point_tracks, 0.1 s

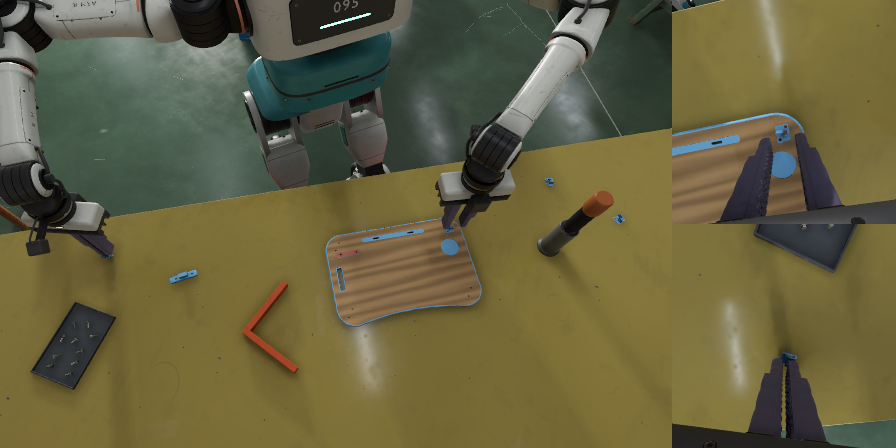R -495 51 907, 0 44 90, -100 -6 3, 5. L 255 -7 910, 0 44 90, 99 -10 5, 27. Base. Camera 871, 0 -44 -90
0: (72.0, 221.7, 0.799)
1: (109.1, 247.1, 0.906)
2: (97.6, 246.4, 0.907)
10: (469.9, 191.5, 0.802)
11: (464.4, 218.6, 0.911)
12: (443.2, 220.9, 0.909)
base: (0.000, 0.000, 0.000)

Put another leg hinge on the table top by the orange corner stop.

0: (71.1, 223.4, 0.797)
1: (114.4, 249.1, 0.903)
2: (90.9, 247.6, 0.905)
10: (470.0, 191.6, 0.802)
11: (464.4, 218.6, 0.911)
12: (443.1, 220.9, 0.909)
